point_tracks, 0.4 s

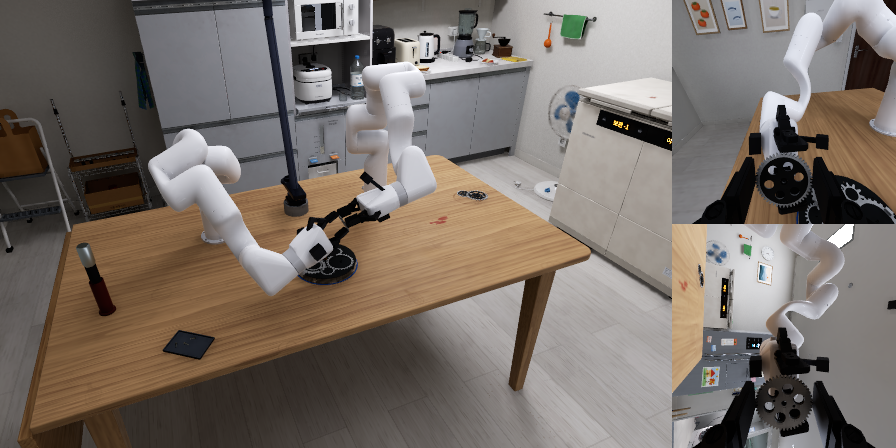R 2 4 1313, 75 -63 23, -45 -72 -52, 57. L 37 -24 1306, -90 39 -17, -33 -41 85, 57. Camera 902, -3 -86 -52
0: (304.6, 250.5, 1.286)
1: (341.4, 233.7, 1.333)
2: (329.6, 214.8, 1.293)
10: (383.8, 199.2, 1.325)
11: (343.0, 209.9, 1.338)
12: (352.3, 220.3, 1.273)

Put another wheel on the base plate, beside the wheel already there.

0: (304.6, 250.5, 1.285)
1: (342.3, 235.2, 1.336)
2: (328.6, 213.1, 1.289)
10: (383.8, 199.2, 1.326)
11: (343.2, 210.2, 1.336)
12: (351.9, 219.8, 1.276)
